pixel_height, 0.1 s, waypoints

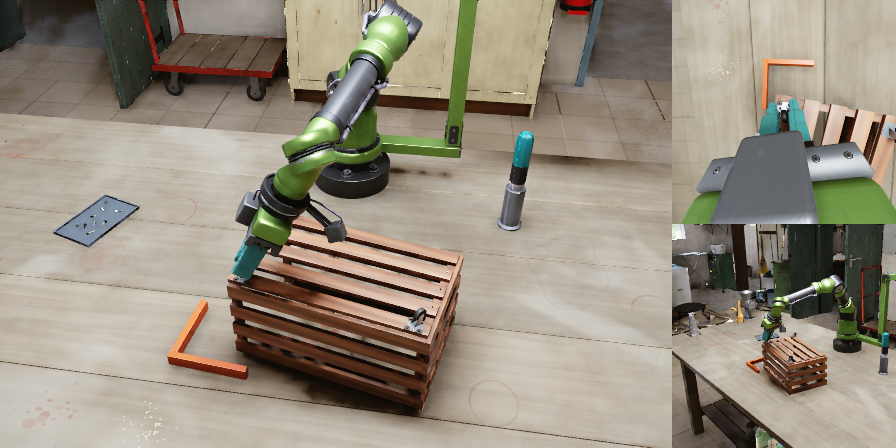R -141 627 722, -47 88 3, 3 -1 100, 17. Camera 805, -1 61 79, 100 1 0

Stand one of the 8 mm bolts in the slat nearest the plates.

R245254194499501500500
